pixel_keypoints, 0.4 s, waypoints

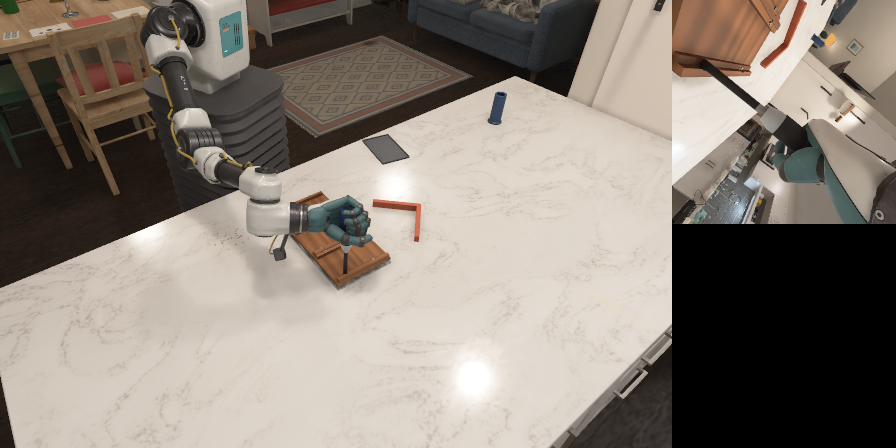R 74 27 945, 83 41 -37, 55 -49 68, 0, tips 35 62 104, 20 36 70, 5 35 70, -9 31 65, -23 35 55. Base. Camera 832, -1 -74 -67

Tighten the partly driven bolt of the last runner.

R487485503533524503538517503t499502499i501510486m499509488r499511491l502507496 B500500500
